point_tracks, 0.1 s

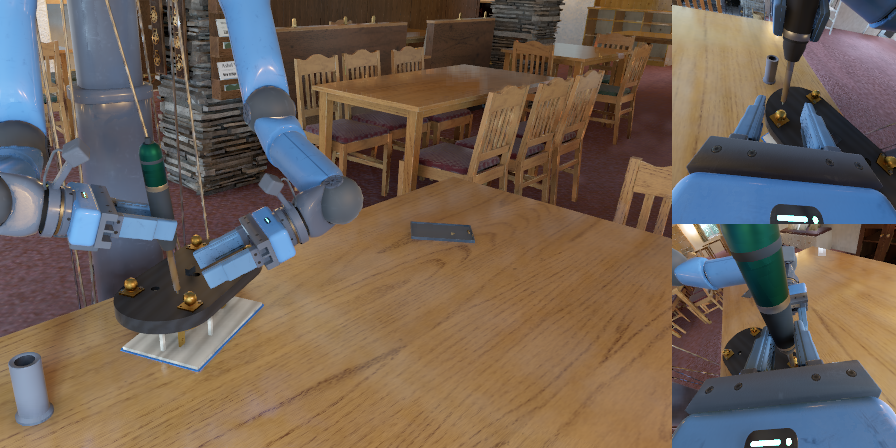R -240 -1 840, 82 12 56, 46 43 -78, 30. L -189 63 902, -87 45 -21, -41 -42 81, 50. Base. Camera 573, 3 -92 -38
0: (69.0, 210.9, 0.774)
1: (157.3, 214.6, 0.860)
2: (166.0, 230.0, 0.821)
10: (279.4, 228.9, 0.927)
11: (202.1, 254.8, 0.930)
12: (213.4, 277.2, 0.873)
base: (0.000, 0.000, 0.000)

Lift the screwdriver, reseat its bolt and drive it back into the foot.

0: (70.0, 200.8, 0.775)
1: (160.2, 212.9, 0.849)
2: (163.6, 218.6, 0.834)
10: (279.4, 228.9, 0.927)
11: (202.1, 254.5, 0.931)
12: (213.4, 277.0, 0.873)
